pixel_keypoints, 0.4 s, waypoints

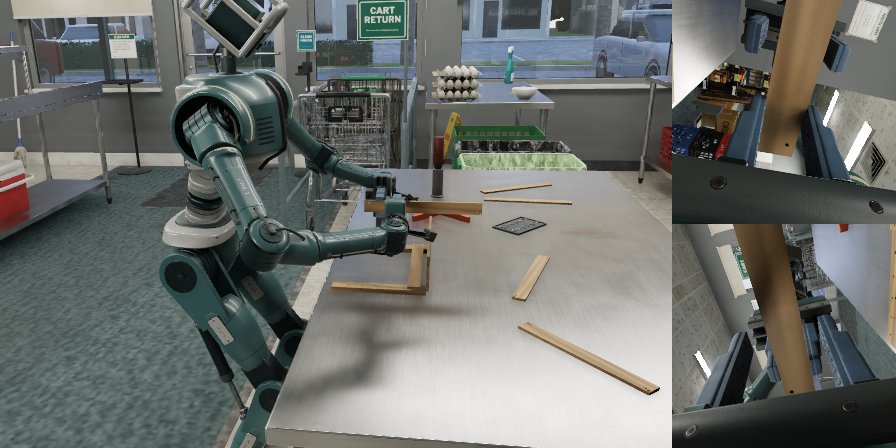R 154 -36 1550, 14 -32 94, 2 95 32, 55. L 113 -48 1588, -14 32 -94, -2 -95 -32, 30. Base. Camera 631, -2 -95 -32

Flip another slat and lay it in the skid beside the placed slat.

R555500441555469455555515445 L554444498546467507545477503
